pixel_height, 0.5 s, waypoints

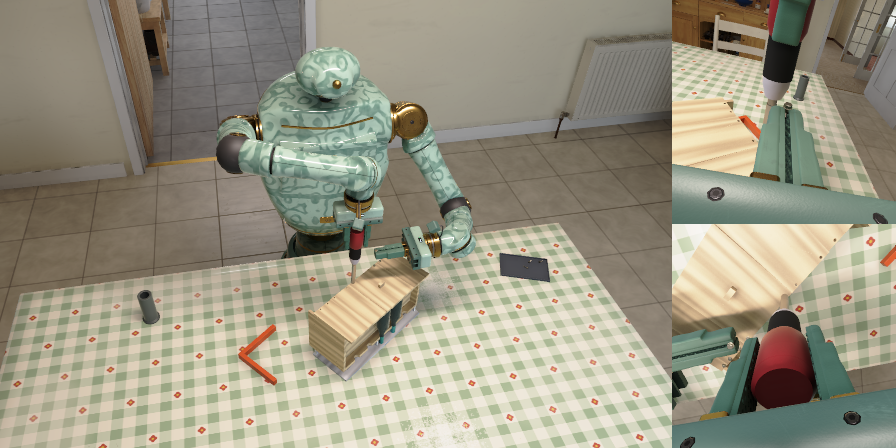R 60 989 1036, -1 100 -1, -98 -1 -19, 36. L 122 1050 1059, -98 6 -18, -18 0 98, 2. Base. Camera 1318, 1 67 74, 100 -1 0

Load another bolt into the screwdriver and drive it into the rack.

R355243323500500498464 L378253267500500500499 B500500500
